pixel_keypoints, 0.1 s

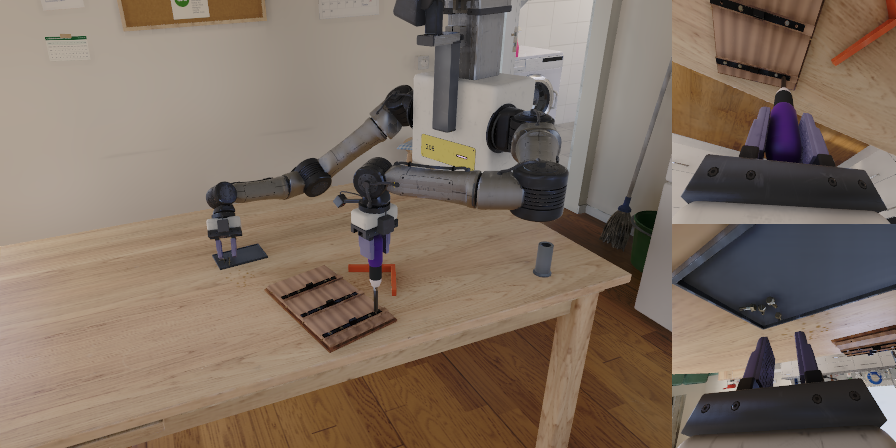R -316 86 1518, 13 98 -16, 99 -11 13, 28. L 88 57 1187, 4 90 44, 80 -29 53, 34. Base. Camera 763, -4 -90 -43

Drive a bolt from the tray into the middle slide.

R387483500 L537463500541532493533536507
